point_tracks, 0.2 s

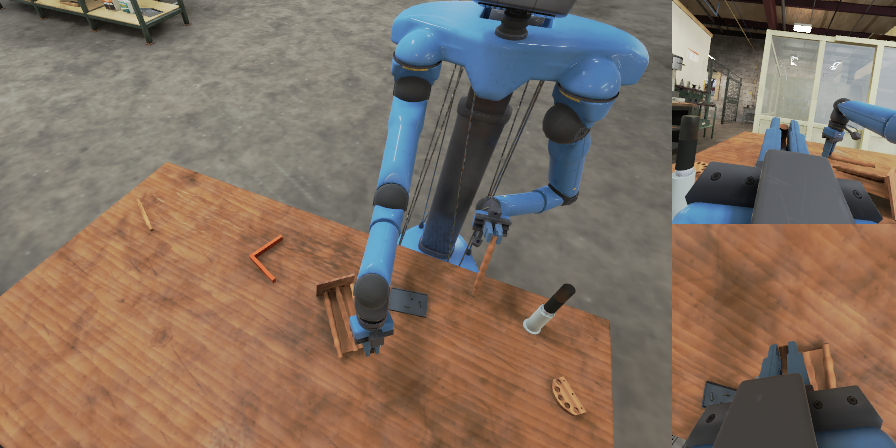R 90 316 880, 6 77 63, -97 21 -16, 14. L 426 35 932, -31 39 -87, -95 -22 24, 13. Base. Camera 1724, -1 -65 -76
0: (370.4, 319.0, 0.804)
1: (376.4, 345.2, 0.883)
2: (363.8, 348.7, 0.878)
10: (489.4, 219.2, 1.037)
11: (486.5, 234.5, 0.936)
12: (499.6, 237.4, 0.928)
base: (0.000, 0.000, 0.000)

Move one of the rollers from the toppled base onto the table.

0: (370.8, 318.2, 0.801)
1: (374.3, 345.3, 0.879)
2: (366.8, 347.3, 0.876)
10: (489.4, 219.2, 1.037)
11: (489.1, 235.1, 0.935)
12: (497.0, 236.8, 0.930)
